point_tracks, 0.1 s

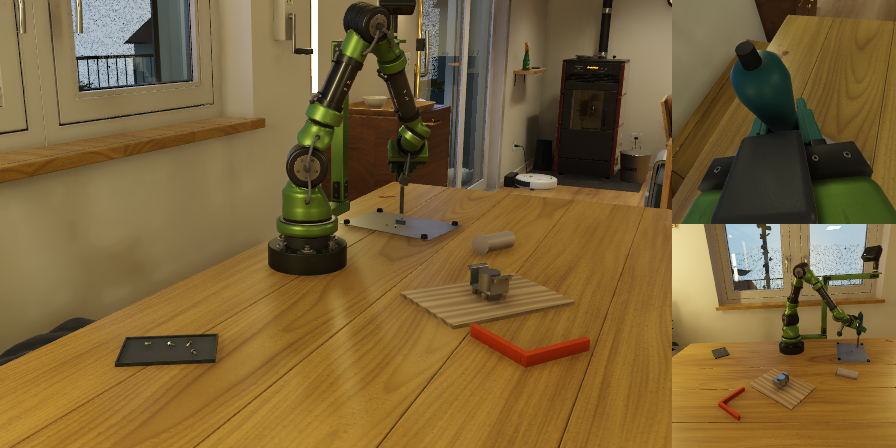R 171 -150 1875, -5 29 95, 100 0 5, 35. Camera 1244, 1 -97 -26
0: (407.9, 147.3, 1.761)
1: (390.4, 165.4, 1.874)
2: (411.6, 165.4, 1.877)

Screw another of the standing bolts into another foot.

0: (407.9, 147.3, 1.761)
1: (397.2, 165.5, 1.875)
2: (404.9, 165.5, 1.876)
